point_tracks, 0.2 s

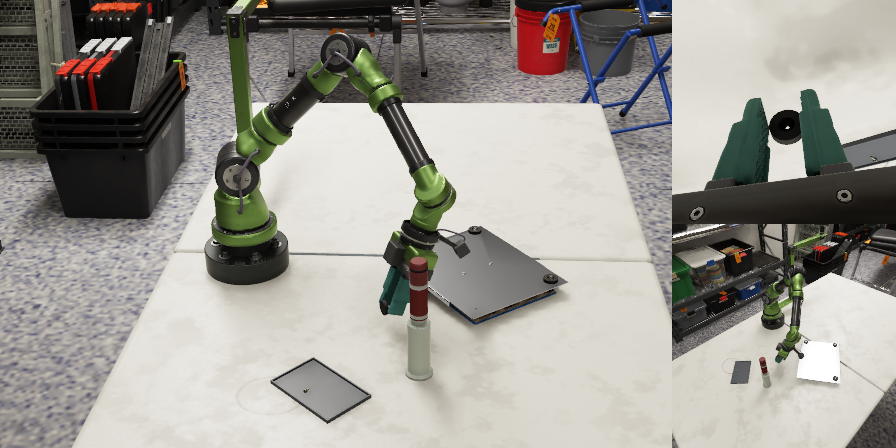R 102 143 1784, -32 90 30, 39 42 -82, 26. Camera 1019, -4 -88 -47
0: (414.7, 242.9, 1.747)
1: (385.9, 296.3, 1.803)
2: (397.3, 308.7, 1.765)

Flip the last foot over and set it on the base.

0: (411.9, 231.9, 1.731)
1: (391.5, 286.8, 1.793)
2: (401.6, 298.3, 1.758)
